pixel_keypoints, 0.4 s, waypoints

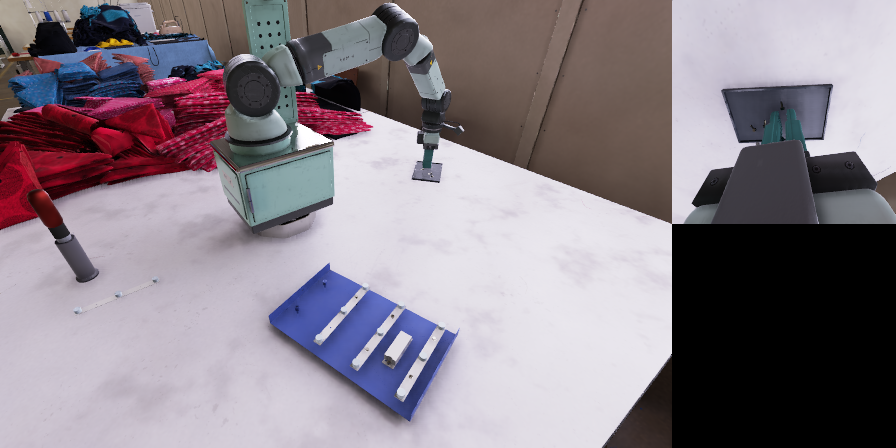R 328 -218 1196, 2 82 58, 18 -57 80, 10. Camera 553, -3 -82 -58

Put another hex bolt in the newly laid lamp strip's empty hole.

R593365506
